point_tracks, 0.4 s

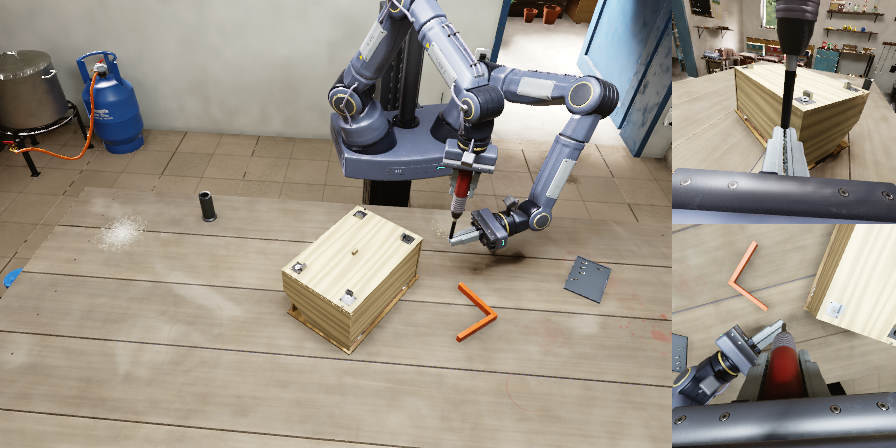R 295 -80 1150, -1 73 68, -97 -17 18, 32. L 304 41 1264, -95 29 -8, -26 -65 71, 2. Base. Camera 1033, 1 -74 -67
0: (470.8, 146.1, 1.068)
1: (472.0, 190.8, 1.146)
2: (449.7, 187.3, 1.155)
10: (496.2, 225.6, 1.274)
11: (451.2, 236.3, 1.272)
12: (454.8, 242.0, 1.256)
base: (0.000, 0.000, 0.000)

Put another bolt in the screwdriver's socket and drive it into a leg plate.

0: (470.7, 144.9, 1.067)
1: (470.0, 189.5, 1.145)
2: (452.0, 186.7, 1.152)
10: (496.2, 225.3, 1.274)
11: (451.3, 235.9, 1.270)
12: (454.7, 241.2, 1.256)
